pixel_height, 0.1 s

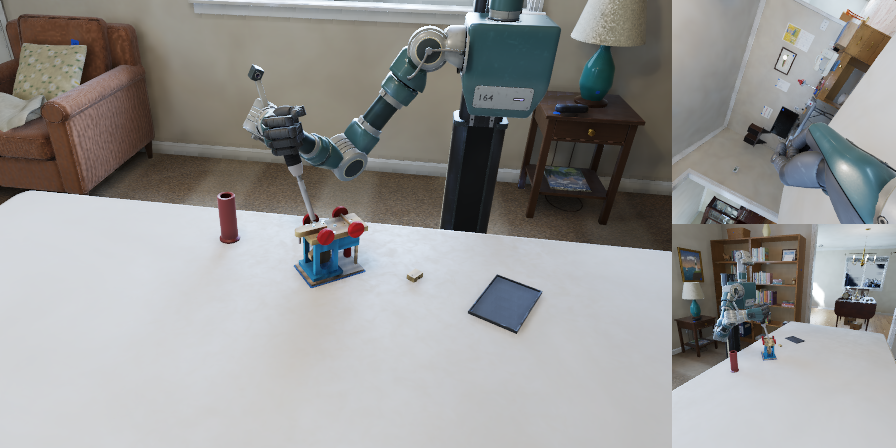R -40 329 911, 84 -25 -48, -49 -1 -87, 0, tips 35 65 102, 21 41 65, 5 39 66, -10 34 65, -21 30 63. Base. Camera 662, 1 51 86, 100 -1 0

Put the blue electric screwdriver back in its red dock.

R300115340503507505500t499501499i501505490m500505489r498507481l499511485 B500500500
